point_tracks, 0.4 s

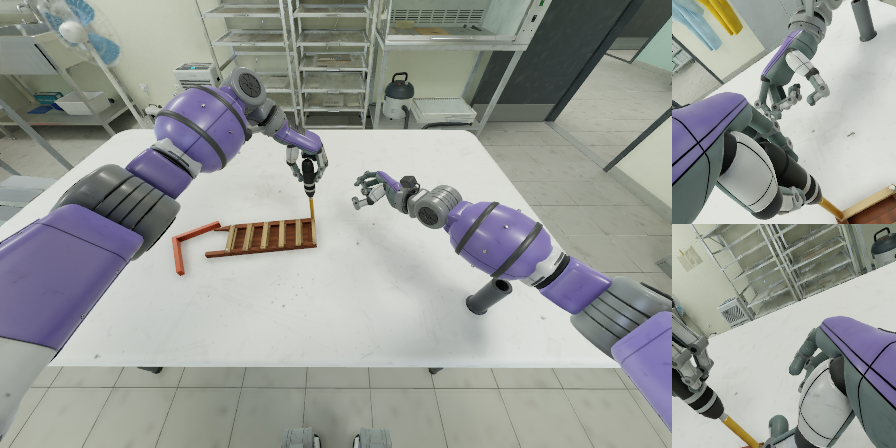R 43 -82 591, -87 21 46, 15 -76 63, 29, tips 16 17 107, 16 77 108, 6 44 74, -10 40 66. L -67 -122 570, 3 65 76, -99 11 -5, 22, tips 16 -25 124, 25 -62 125, 7 -61 125, -10 -43 56. Base. Head 0 50. Camera 1306, 0 -64 -77
0: (396.5, 178.3, 0.536)
1: (350.4, 198.3, 0.575)
2: (352.3, 185.8, 0.606)
3: (0.016, 0.017, 0.107)
4: (0.016, 0.077, 0.108)
5: (0.006, 0.044, 0.074)
6: (-0.010, 0.040, 0.066)
10: (301.7, 129.4, 0.478)
11: (300.4, 175.7, 0.568)
12: (316.9, 174.1, 0.571)
13: (0.016, -0.025, 0.124)
14: (0.025, -0.062, 0.125)
15: (0.007, -0.061, 0.125)
16: (-0.010, -0.043, 0.056)
base: (0.000, 0.000, 0.000)
head: (0.000, 0.873)

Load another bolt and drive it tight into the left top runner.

0: (396.5, 178.3, 0.536)
1: (350.5, 198.3, 0.575)
2: (352.4, 185.8, 0.606)
6: (-0.010, 0.040, 0.065)
10: (301.8, 129.7, 0.479)
11: (303.4, 175.7, 0.570)
12: (313.9, 174.6, 0.571)
13: (0.018, -0.047, 0.118)
14: (0.022, -0.052, 0.122)
15: (0.006, -0.051, 0.121)
